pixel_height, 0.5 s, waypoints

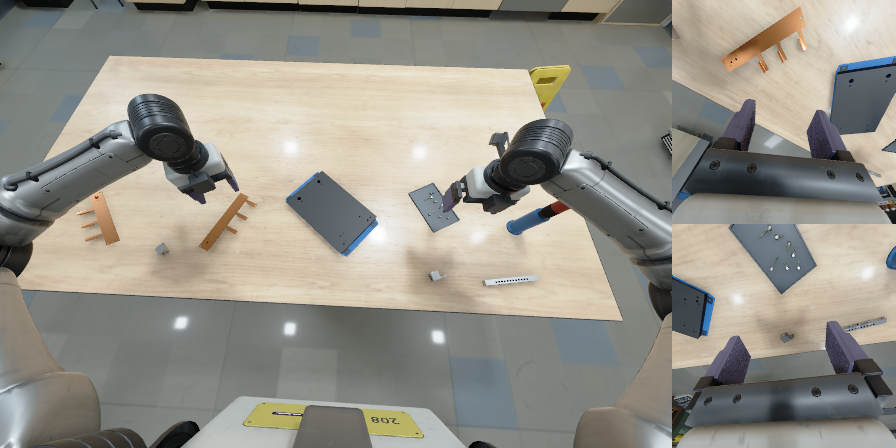R 303 452 225, 0 100 0, 100 0 -5, 94. L -268 440 257, -1 100 -2, 90 2 43, 65. Base. Camera 645, 0 93 36, 100 0 0

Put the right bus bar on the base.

R477217158 L227215075500429503500
